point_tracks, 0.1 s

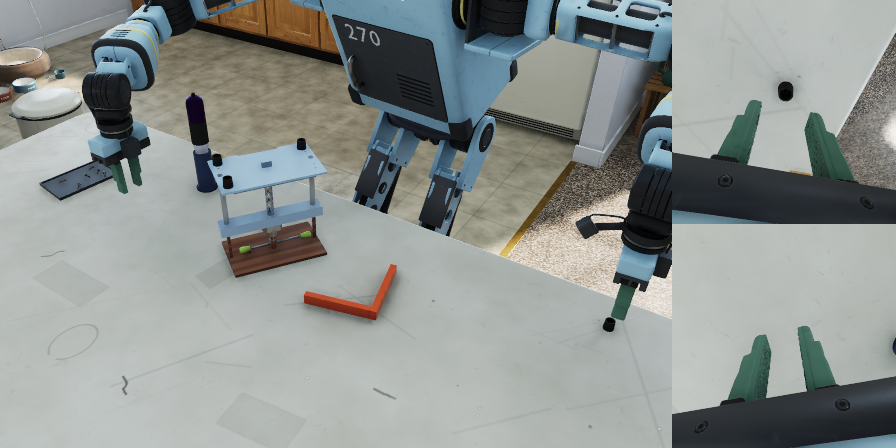R -434 -85 1329, 2 81 58, 59 -48 65, 27. L 460 125 1015, 1 81 58, 50 -51 70, 42. Base. Camera 762, -1 -81 -58
0: (116.2, 131.2, 1.259)
1: (119.6, 187.3, 1.314)
2: (137.5, 177.6, 1.344)
10: (642.2, 241.6, 0.945)
11: (625.0, 289.7, 1.037)
12: (618.0, 312.7, 0.993)
base: (0.000, 0.000, 0.000)

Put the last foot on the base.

10: (641.1, 243.5, 0.948)
11: (624.0, 291.0, 1.040)
12: (616.8, 314.6, 0.996)
